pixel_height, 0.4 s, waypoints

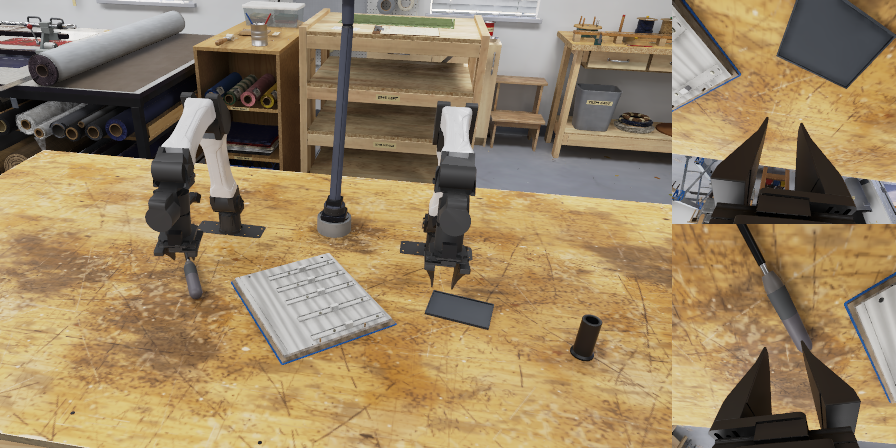R -351 704 1090, -6 100 0, 100 6 7, 43. L 243 675 954, -4 97 -25, 99 0 -16, 39. Camera 798, 1 49 87, 100 -2 0

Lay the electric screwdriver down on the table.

R179253118475523496497 L441282121500499500501
